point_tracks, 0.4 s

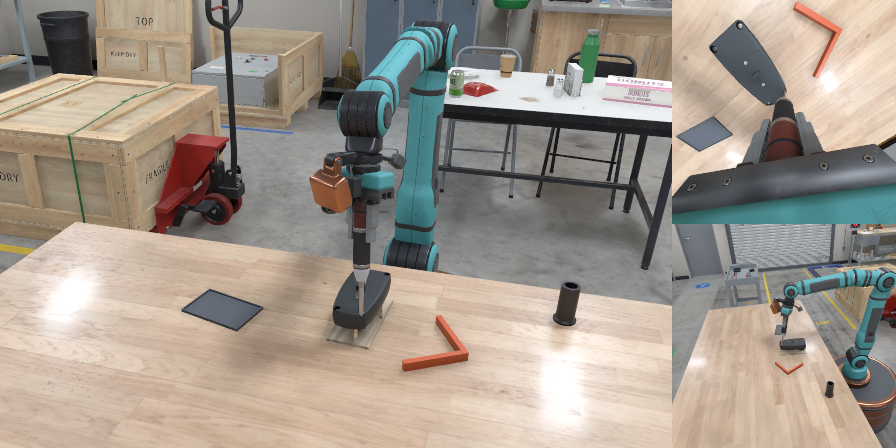R 49 19 1214, -1 97 23, 75 16 -64, 33. Camera 787, 1 -90 -44
0: (362.4, 169.9, 1.186)
1: (350.2, 230.4, 1.231)
2: (372.0, 235.3, 1.197)

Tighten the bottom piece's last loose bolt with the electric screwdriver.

0: (330.0, 176.9, 1.148)
1: (337.9, 236.8, 1.199)
2: (345.9, 238.3, 1.186)
